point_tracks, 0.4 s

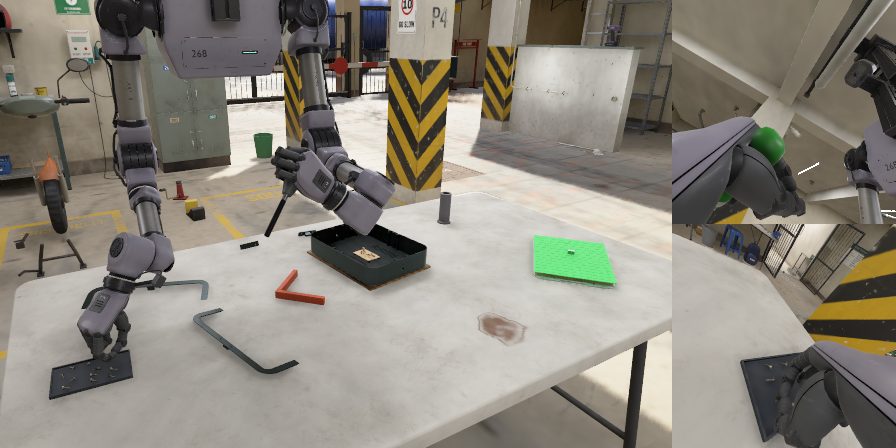R -465 278 1020, 2 93 37, -43 34 -84, 0, tips 16 40 107, 21 51 109, 5 45 65, -12 42 57, -28 39 52. L -128 -145 1017, -90 -32 31, 12 48 87, 6, tips 16 -17 127, 19 -33 115, 5 -43 77, -11 -39 75, -26 -36 72. Base. Camera 641, -1 -93 -37
0: (101.1, 306.1, 0.976)
1: (116.0, 353.2, 1.028)
2: (108.2, 358.7, 1.011)
3: (0.016, 0.040, 0.107)
4: (0.021, 0.051, 0.109)
5: (0.005, 0.045, 0.065)
6: (-0.012, 0.042, 0.057)
7: (-0.028, 0.039, 0.052)
10: (324.6, 170.0, 0.980)
11: (274.8, 156.9, 1.028)
12: (271.9, 149.5, 1.006)
13: (0.016, -0.017, 0.127)
14: (0.019, -0.033, 0.115)
15: (0.005, -0.043, 0.077)
16: (-0.011, -0.039, 0.075)
17: (-0.026, -0.036, 0.072)
base: (0.000, 0.000, 0.000)

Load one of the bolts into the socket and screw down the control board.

0: (99.9, 301.4, 0.971)
1: (114.9, 349.0, 1.023)
2: (107.1, 354.4, 1.006)
3: (0.017, 0.043, 0.106)
4: (0.021, 0.048, 0.107)
5: (0.005, 0.044, 0.065)
6: (-0.011, 0.041, 0.058)
7: (-0.027, 0.039, 0.053)
10: (324.6, 169.4, 0.980)
11: (274.4, 155.9, 1.025)
12: (272.2, 150.1, 1.008)
13: (0.015, -0.024, 0.127)
14: (0.019, -0.032, 0.115)
15: (0.005, -0.043, 0.074)
16: (-0.011, -0.040, 0.066)
17: (-0.027, -0.037, 0.060)
